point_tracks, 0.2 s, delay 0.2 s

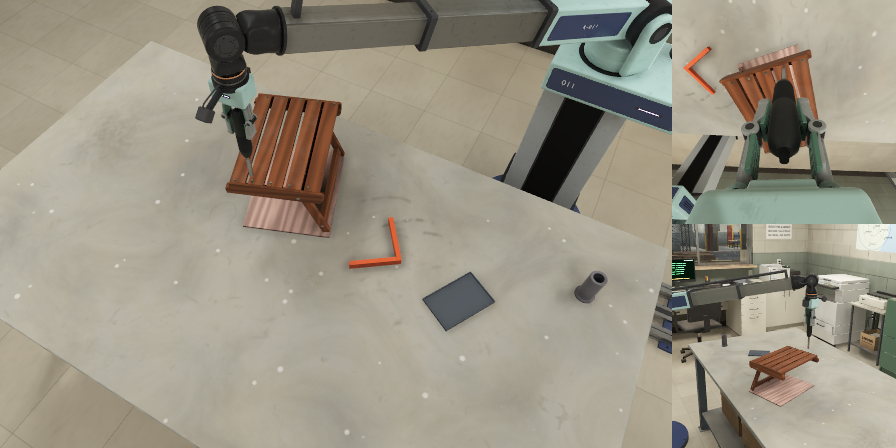R -195 -198 1095, 0 55 84, -92 -33 22, 30. Base. Camera 1177, 0 -55 -83
0: (230.7, 82.0, 0.995)
1: (251.1, 130.4, 1.090)
2: (229.8, 123.4, 1.101)
base: (0.000, 0.000, 0.000)

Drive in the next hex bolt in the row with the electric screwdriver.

0: (230.9, 85.6, 1.002)
1: (248.8, 132.6, 1.098)
2: (232.2, 127.1, 1.107)
